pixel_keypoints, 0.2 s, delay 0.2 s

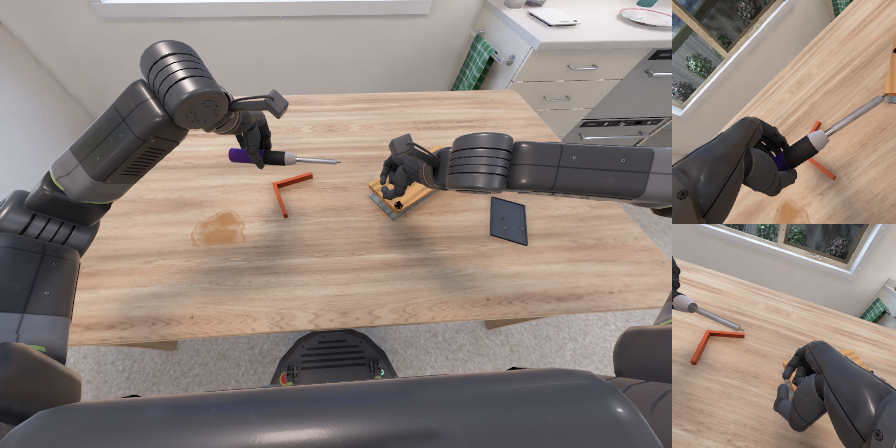R 103 -78 506, -38 47 79, 3 -85 52, 1, tips 17 35 106, 18 59 107, 7 43 74, -10 40 66, -21 39 60. L -161 -148 496, -1 54 84, -6 84 -54, 23, tips 15 -27 124, 21 -66 125, 4 -65 125, -12 -66 122, -28 -63 108. Base. Head -3 53. Camera 558, 1 -53 -85

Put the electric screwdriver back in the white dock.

R580388499545452499544441499t500500500i500500500m500500500r500500500l500500500 L408317497425405506427391490t500471489i500515495m500507498r500504499l500502500 B517565500
